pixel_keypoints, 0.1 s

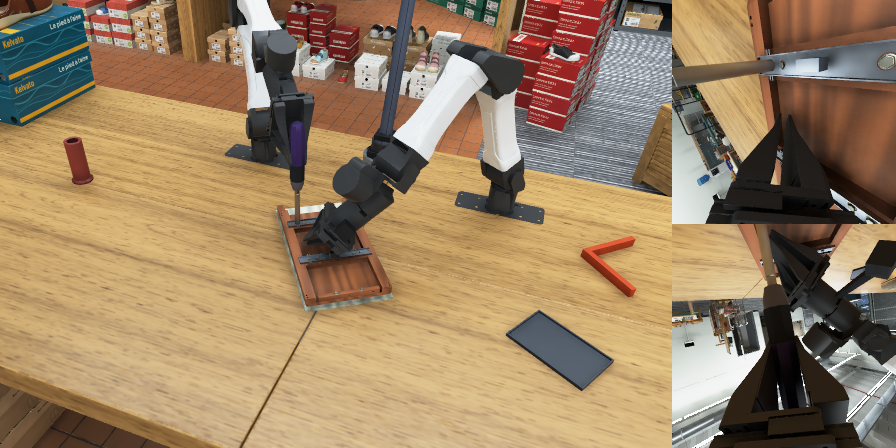R -76 -125 1095, 27 85 -44, 95 -16 28, 27. L -53 29 1135, -74 58 35, 67 66 33, 8. Camera 725, 3 -81 -59

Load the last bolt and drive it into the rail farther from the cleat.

R446332500451404501469400499 L517467500479528501467512499
